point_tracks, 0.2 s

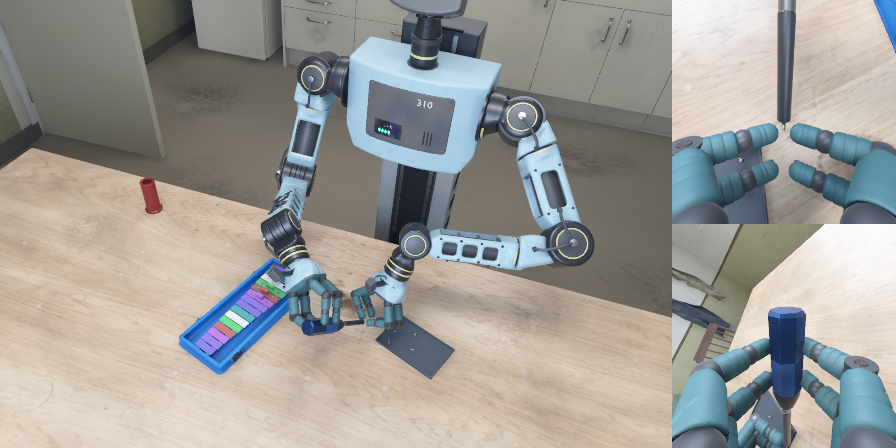R -24 195 1048, 41 84 -35, -70 54 47, 21, tips 19 -17 128, 19 20 131, -19 21 131, -19 -17 129. L 70 222 1181, -43 85 30, -66 -53 54, 8, tips 19 12 109, 19 -12 109, -19 -12 109, -19 12 109. Base. Camera 987, 3 -74 -67
0: (298.9, 268.9, 1.090)
1: (329.8, 317.3, 1.039)
2: (315.5, 326.6, 1.058)
3: (0.019, -0.017, 0.128)
4: (0.019, 0.020, 0.131)
5: (-0.019, 0.021, 0.131)
6: (-0.019, -0.017, 0.129)
10: (391.7, 278.7, 1.144)
11: (362.3, 319.0, 1.188)
12: (371.1, 327.0, 1.173)
13: (0.019, 0.012, 0.109)
14: (0.019, -0.012, 0.109)
15: (-0.019, -0.012, 0.109)
16: (-0.019, 0.012, 0.109)
base: (0.000, 0.000, 0.000)

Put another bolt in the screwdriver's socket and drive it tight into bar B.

0: (298.6, 268.5, 1.089)
1: (326.9, 318.6, 1.041)
2: (317.8, 324.6, 1.053)
3: (0.019, 0.005, 0.118)
4: (0.019, -0.018, 0.108)
5: (-0.019, -0.017, 0.108)
6: (-0.019, 0.017, 0.109)
10: (391.9, 278.7, 1.145)
11: (362.4, 318.8, 1.189)
12: (371.2, 326.9, 1.174)
13: (0.019, 0.012, 0.110)
